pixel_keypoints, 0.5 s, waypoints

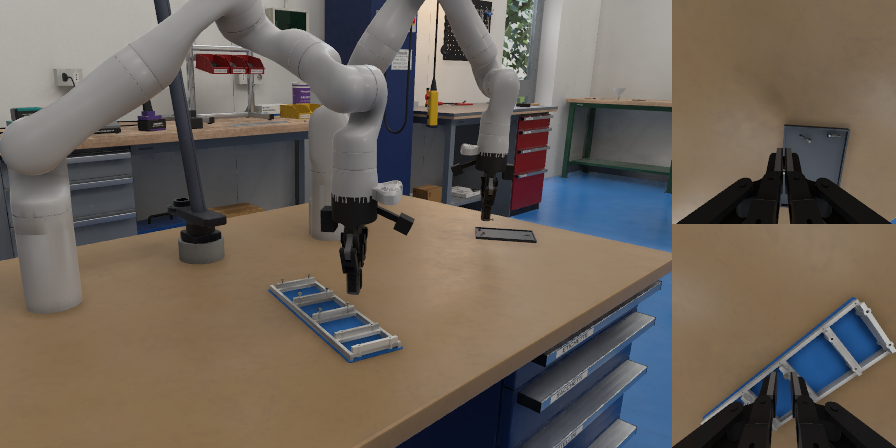R 31 90 941, 1 96 29, -21 28 -94, 14. L 376 -34 1403, -4 97 24, 16 -23 96, 2. Camera 408, 1 -96 -26

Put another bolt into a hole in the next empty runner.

R518462498520557504527569505 L633376455626450445623450451
